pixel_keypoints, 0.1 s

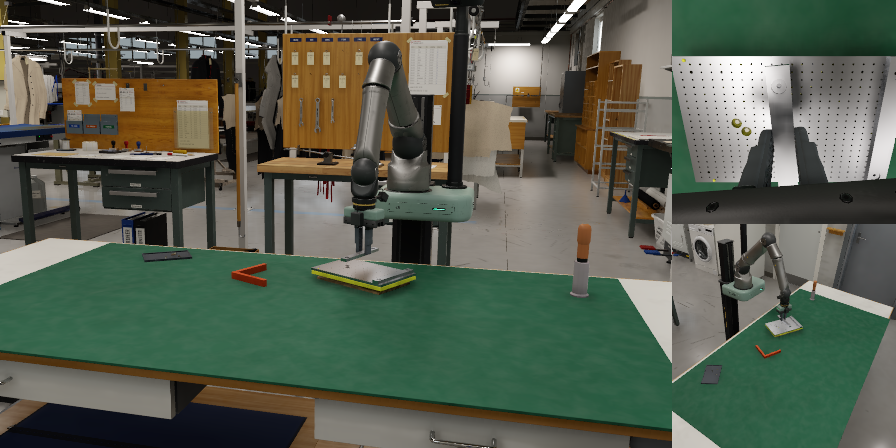R 79 73 1897, -1 98 20, 80 12 -58, 19. Base. Camera 532, 1 -98 -20

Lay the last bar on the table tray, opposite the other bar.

R515472518511532516519534519
